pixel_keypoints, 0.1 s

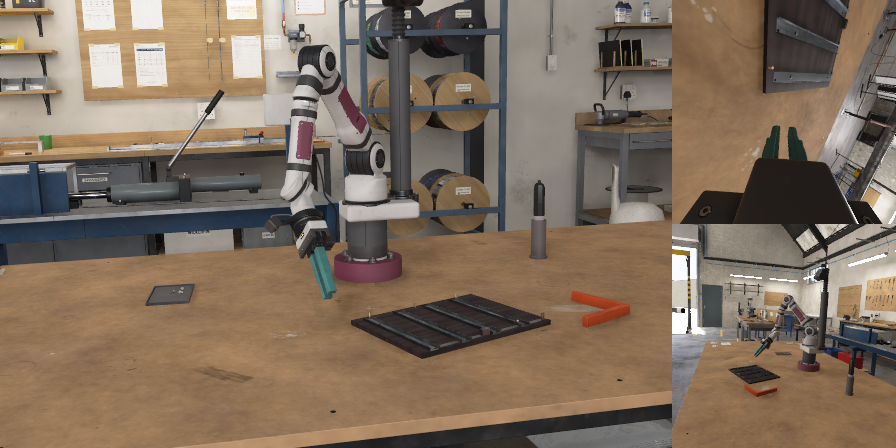R -14 128 1377, 28 82 -50, 35 -57 -74, 11. Camera 447, -3 -98 -18

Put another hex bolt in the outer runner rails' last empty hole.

R473517503483601504487590503
